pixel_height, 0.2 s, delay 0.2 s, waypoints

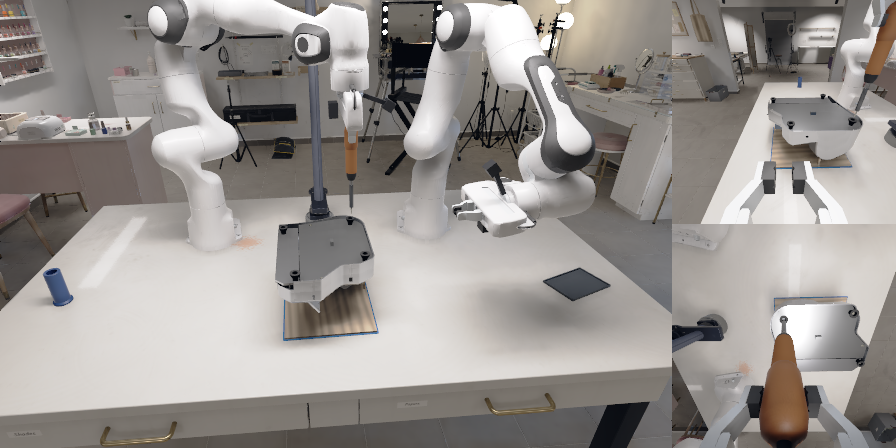R 32 281 995, 2 100 0, 7 0 -100, 35. L 266 406 810, -99 11 -7, -7 0 100, 14. Camera 695, -1 47 88, 100 2 0

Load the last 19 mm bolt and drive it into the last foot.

R348138403501501500490 L459211289501500500500
